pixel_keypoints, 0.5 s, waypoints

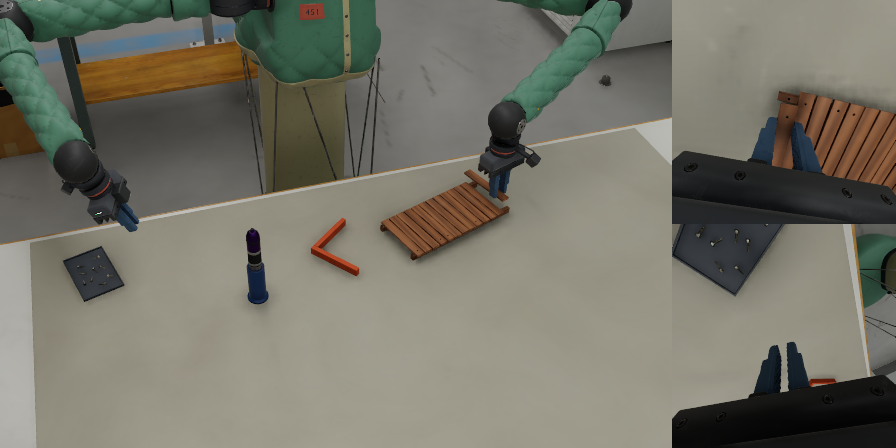R -455 -2 1784, 37 60 71, 3 -77 64, 10. L 408 -85 2014, 3 76 65, -83 38 -41, 20. Base. Camera 1357, 1 -74 -68

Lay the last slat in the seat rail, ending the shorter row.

R235465524251527522252517521 L665390500655452500665445499 B500500500
